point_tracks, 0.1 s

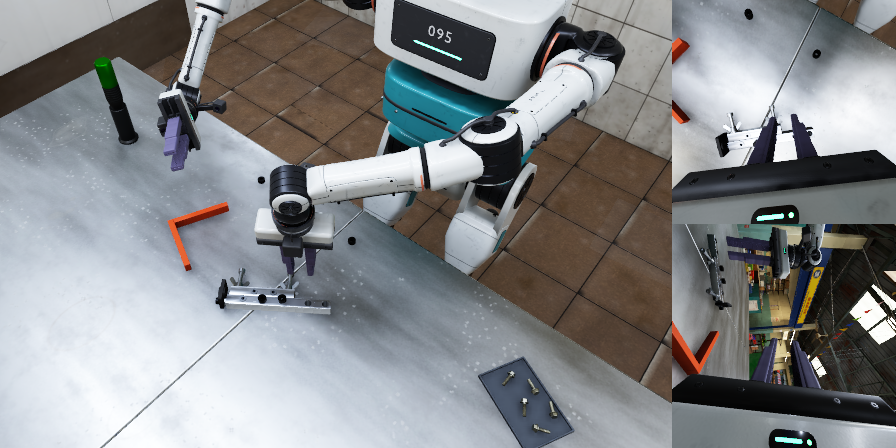R -319 -131 1140, 12 63 -77, -20 -74 -64, 26. L -67 81 1096, 1 51 86, 100 7 -6, 26. Base. Camera 1723, 1 -65 -76
0: (178.5, 126.0, 1.232)
1: (177.5, 165.8, 1.155)
2: (168.7, 146.9, 1.126)
10: (295.4, 234.3, 0.994)
11: (311.9, 266.8, 1.095)
12: (287.6, 264.9, 1.098)
base: (0.000, 0.000, 0.000)

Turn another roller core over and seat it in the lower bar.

0: (178.5, 126.2, 1.233)
1: (177.6, 166.1, 1.155)
2: (168.8, 147.2, 1.126)
10: (312.4, 229.8, 1.007)
11: (329.7, 249.4, 1.119)
12: (306.0, 247.2, 1.123)
